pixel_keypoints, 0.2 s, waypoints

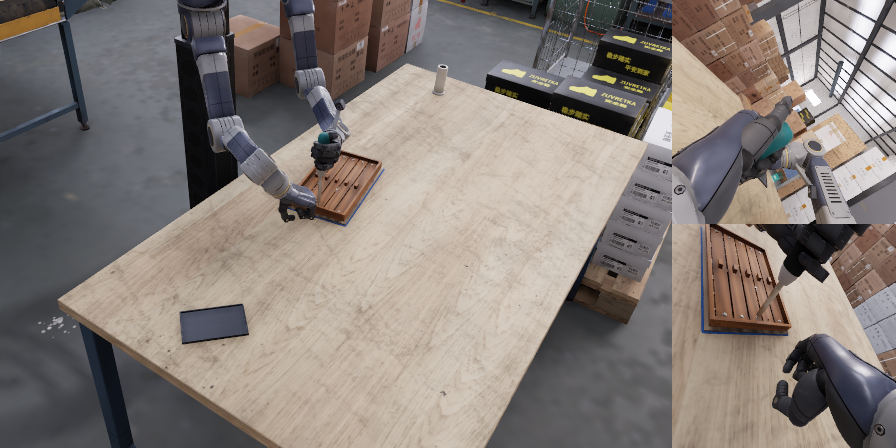R -102 -9 1693, -7 78 62, 88 -24 40, 4, tips 18 33 106, 18 61 108, 6 44 75, -10 40 66, -21 39 60. L -74 -198 1666, -73 13 -67, -65 -44 62, 0, tips 65 -96 78, 21 -38 83, 5 -30 71, -10 -28 65, -29 -47 75. Base. Camera 1115, 7 -78 -62

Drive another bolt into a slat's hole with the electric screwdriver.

R462438500456495499466491501t500500500i500499500m500500500r500500500l500500501 L504383501468384501473388501t500501502i500500494m500498495r500498497l500500499 B500500500
